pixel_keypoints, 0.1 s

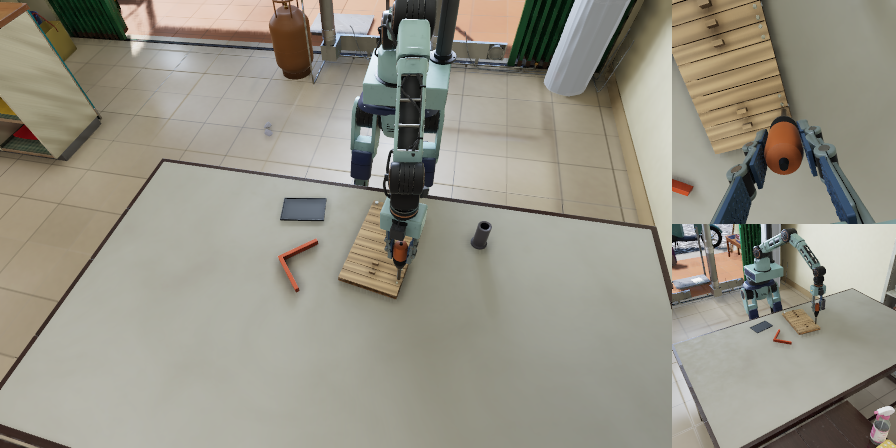R 167 76 1019, 9 60 79, 92 26 -30, 37. Base. Camera 1025, -8 -60 -80

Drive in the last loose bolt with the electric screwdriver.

R568502497556539497574546500
